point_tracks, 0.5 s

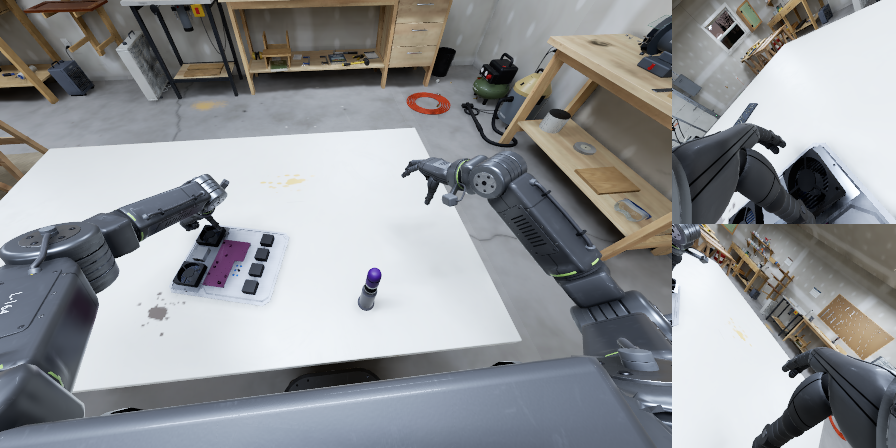R 208 -95 618, -14 39 91, -50 -82 28, 80, tips 12 -7 104, 20 85 105, 5 85 105, -8 33 56, -18 33 50. L -412 6 752, 0 60 80, 99 11 -8, 79, tips 12 7 104, 20 -85 105, 5 -85 105, -8 -34 55, -18 -33 50. Base. Head -6 54. Camera 1451, 0 -59 -81
0: (441.0, 156.1, 0.508)
1: (427.6, 201.5, 0.604)
2: (404.7, 171.3, 0.631)
3: (0.012, -0.007, 0.104)
4: (0.020, 0.085, 0.105)
5: (0.005, 0.085, 0.105)
6: (-0.008, 0.033, 0.056)
7: (-0.018, 0.033, 0.050)
10: (184.0, 199.1, 0.655)
11: (218.5, 226.7, 0.747)
12: (188.5, 223.4, 0.756)
13: (0.012, 0.007, 0.104)
14: (0.020, -0.085, 0.105)
15: (0.005, -0.085, 0.105)
16: (-0.008, -0.034, 0.055)
17: (-0.018, -0.033, 0.050)
base: (0.000, 0.000, 0.000)
head: (-0.104, 0.942)

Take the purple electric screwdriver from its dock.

0: (441.2, 156.1, 0.508)
1: (427.7, 201.5, 0.604)
2: (404.8, 171.3, 0.631)
3: (0.012, -0.006, 0.104)
10: (176.0, 186.4, 0.599)
11: (212.1, 220.4, 0.687)
12: (184.4, 209.8, 0.708)
15: (0.006, -0.085, 0.105)
head: (-0.104, 0.943)
